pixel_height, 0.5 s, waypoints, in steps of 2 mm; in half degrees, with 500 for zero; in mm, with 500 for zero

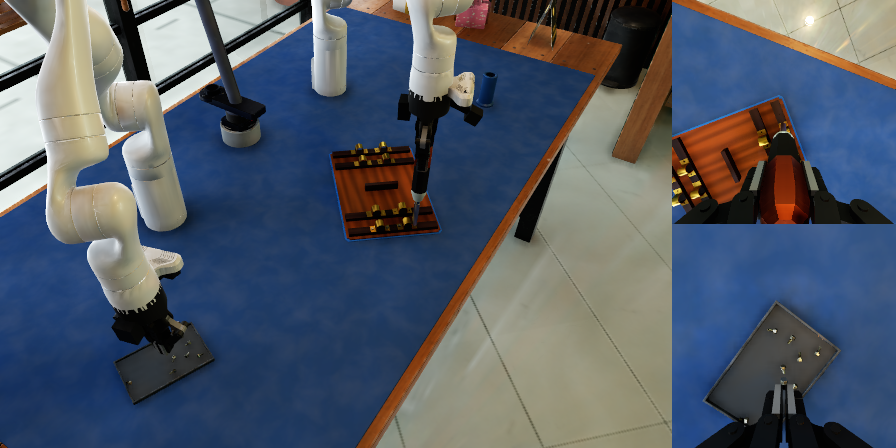R -289 787 530, 5 100 5, 95 -3 -31, 2. L 170 655 868, 2 100 -2, -23 -2 -97, 30. Camera 1617, 0 70 72, 100 0 0

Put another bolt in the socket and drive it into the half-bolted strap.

R213296430518520485499 L422156478500499501470
